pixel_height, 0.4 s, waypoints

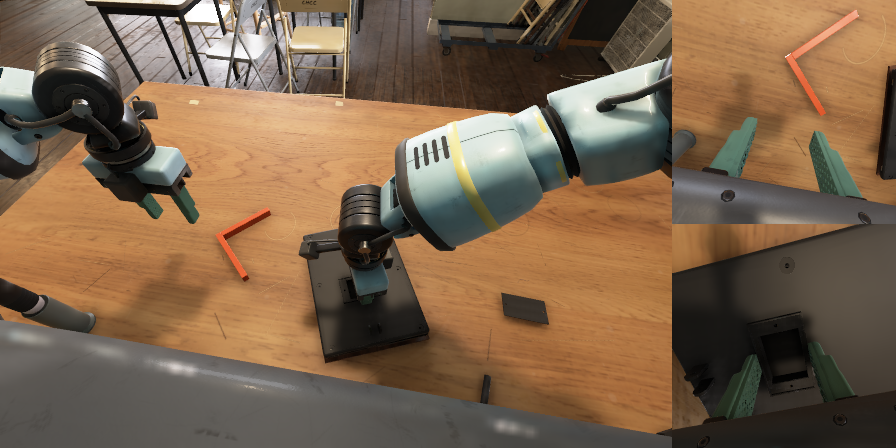R 49 504 224, 5 100 1, -21 0 98, 49. L -267 367 289, 0 100 0, 99 0 -15, 54. Base. Head 9 54. Camera 550, 0 81 59, 100 0 0

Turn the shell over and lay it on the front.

R363283045500500501490 L172211183 B500500500
